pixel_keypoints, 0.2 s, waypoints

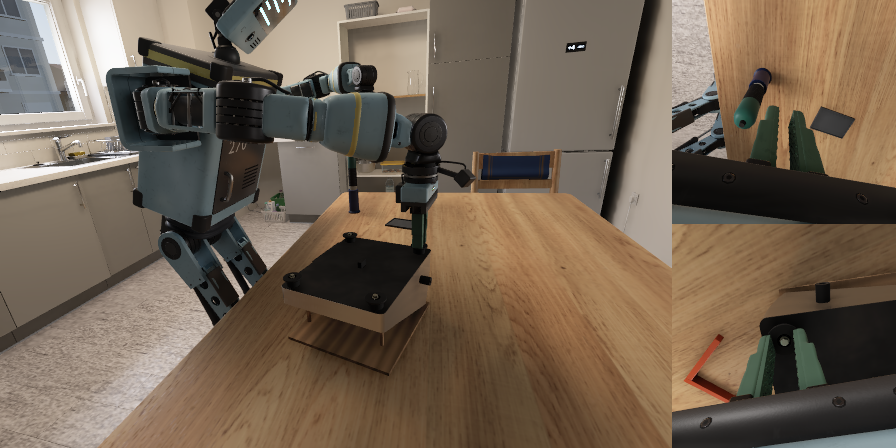R 168 31 680, 6 94 34, -43 33 -84, 20. L 117 -339 1284, 7 94 33, 90 9 -43, 12. Base. Camera 419, -7 -94 -34

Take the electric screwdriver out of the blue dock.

R583434500 B500500500
